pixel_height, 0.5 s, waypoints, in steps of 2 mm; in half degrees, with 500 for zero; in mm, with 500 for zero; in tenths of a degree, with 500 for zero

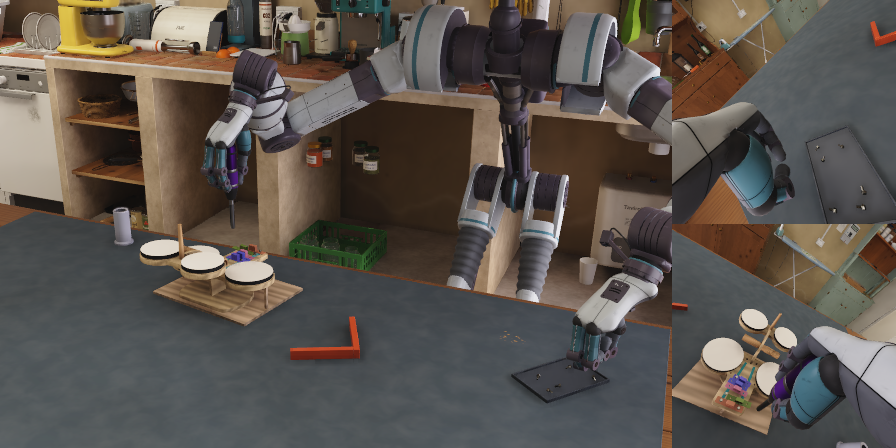R -235 556 1680, 1 100 3, -62 3 -78, 25, tips 22 35 153, 33 81 155, 9 80 154. L 443 717 1159, 0 100 0, 78 0 63, 0, tips 24 -44 134, 27 -72 136, 9 -54 93. Base. Camera 1547, 0 37 93, 100 0 0

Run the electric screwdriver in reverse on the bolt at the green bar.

R250185493500490500485t503523493i498487496m500490496 L593366415500500500500t500500499m500500500 B500501500
